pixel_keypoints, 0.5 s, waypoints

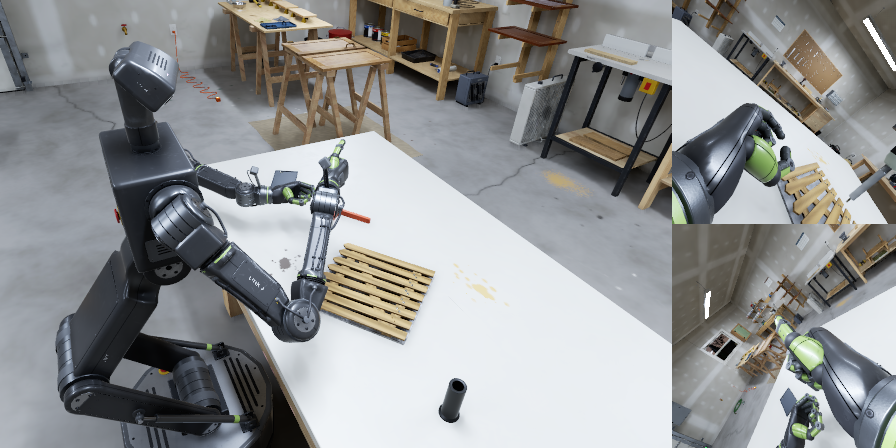R -41 -190 1268, -52 -50 69, 85 -33 41, 0, tips 66 95 79, 22 35 64, 6 32 58, -12 29 53, -27 35 68. L -77 -79 1445, 83 43 -35, -55 54 -63, 4, tips 18 -33 106, 18 -61 108, 7 -44 74, -10 -40 66, -21 -39 60. Base. Camera 942, 4 -81 -59

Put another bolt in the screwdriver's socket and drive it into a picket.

R498489455474456458483449458t499501500i500502497m500504498r500502498l500501498 L439405516452450523460442517t500500500i500500500m500500500r500499500l500500500 B500500500
